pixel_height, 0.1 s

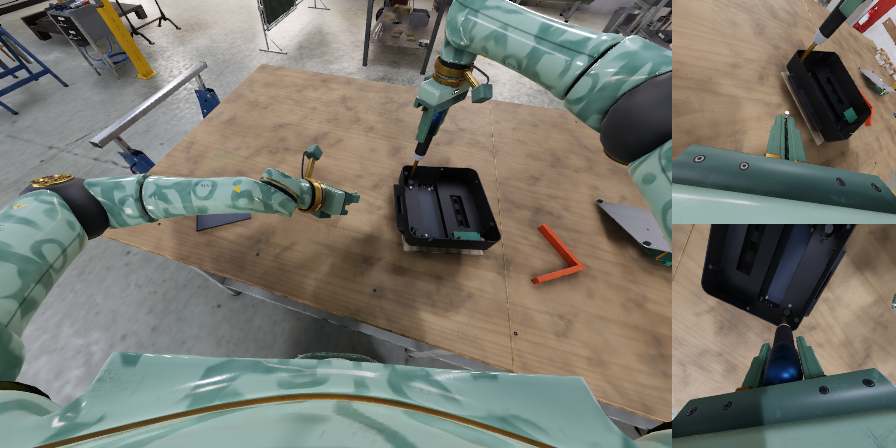R 221 341 473, 0 100 -1, -81 0 -58, 35. L 42 429 345, 69 58 43, 68 -34 -65, 2. Base. Head 3 58. Camera 536, 0 85 53, 100 0 0

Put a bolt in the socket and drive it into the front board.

R426134189500500500491 L375196112527504495498 B500500500
